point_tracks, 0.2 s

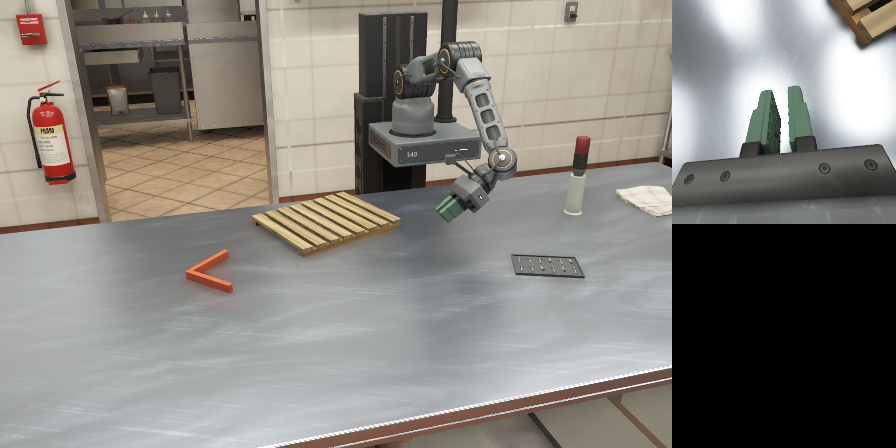R 276 -28 1484, -75 65 7, -24 -37 89, 11. Base. Camera 638, -2 -92 -40
0: (480.8, 180.8, 1.476)
1: (446.7, 214.3, 1.470)
2: (441.6, 209.9, 1.498)
base: (0.000, 0.000, 0.000)

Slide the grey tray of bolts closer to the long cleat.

0: (488.3, 182.1, 1.475)
1: (460.7, 218.3, 1.447)
2: (451.9, 213.8, 1.476)
